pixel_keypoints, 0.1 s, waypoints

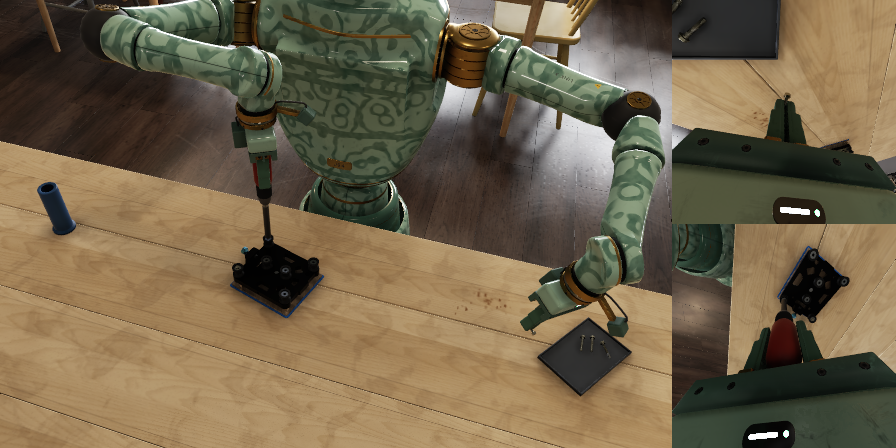R -135 -91 1075, -2 71 71, 22 69 -69, 34. L 346 174 1036, -36 58 73, -84 13 -52, 3. Base. Camera 917, 2 -71 -71

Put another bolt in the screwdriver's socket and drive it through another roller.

R421347502425422491427432513 L710586510654624508661628504 B500500500
